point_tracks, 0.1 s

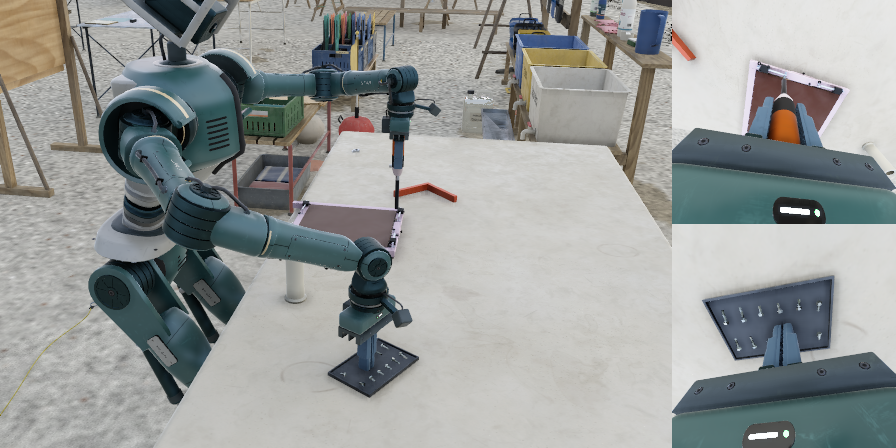R 55 249 1218, -1 91 41, -61 32 -73, 2. L 158 -158 1707, -1 91 41, -13 40 -91, 30. Base. Camera 738, 1 -91 -41
0: (367.2, 303.2, 1.169)
1: (368.9, 357.8, 1.226)
2: (362.0, 363.4, 1.210)
10: (399.7, 114.2, 1.658)
11: (397.0, 163.7, 1.684)
12: (397.9, 157.4, 1.730)
base: (0.000, 0.000, 0.000)

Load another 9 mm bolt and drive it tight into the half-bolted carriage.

0: (367.6, 303.6, 1.169)
1: (369.2, 358.3, 1.226)
2: (362.7, 363.5, 1.211)
10: (399.3, 113.6, 1.655)
11: (396.8, 161.3, 1.695)
12: (397.2, 158.7, 1.713)
